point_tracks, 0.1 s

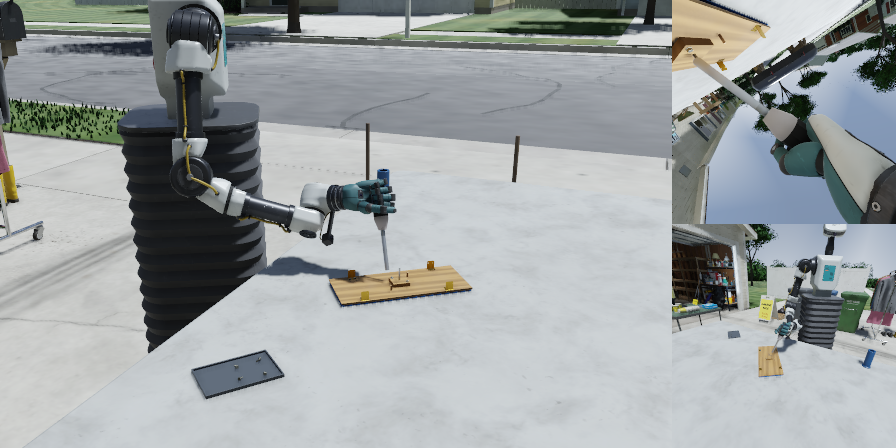R 122 -52 1514, 38 -2 -92, 92 -1 38, 0, tips 35 64 103, 20 38 68, 5 35 69, -9 32 63, -23 32 59. Base. Camera 692, -1 -94 -35
0: (366.0, 202.7, 1.625)
1: (384.6, 200.2, 1.510)
2: (392.4, 200.2, 1.518)
3: (0.035, 0.064, 0.103)
4: (0.020, 0.038, 0.068)
5: (0.005, 0.035, 0.069)
6: (-0.009, 0.032, 0.063)
7: (-0.023, 0.032, 0.059)
base: (0.000, 0.000, 0.000)

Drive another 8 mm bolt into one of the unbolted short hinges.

0: (363.9, 204.2, 1.611)
1: (377.7, 202.8, 1.493)
2: (386.0, 202.9, 1.499)
3: (0.035, 0.065, 0.102)
4: (0.022, 0.046, 0.057)
5: (0.005, 0.045, 0.062)
6: (-0.010, 0.044, 0.055)
7: (-0.022, 0.039, 0.048)
